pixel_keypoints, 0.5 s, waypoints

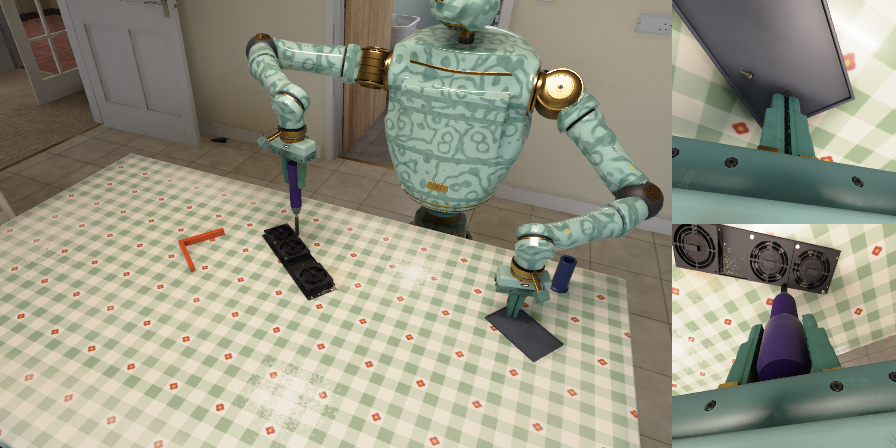R -108 -113 1200, -1 82 58, -80 -36 49, 37. L 422 208 1101, -1 81 58, -98 -11 14, 3. Base. Camera 821, 1 -81 -58

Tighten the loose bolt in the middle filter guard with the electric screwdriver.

R456372501465439503451431499 L686572500668627500681630500 B500500500
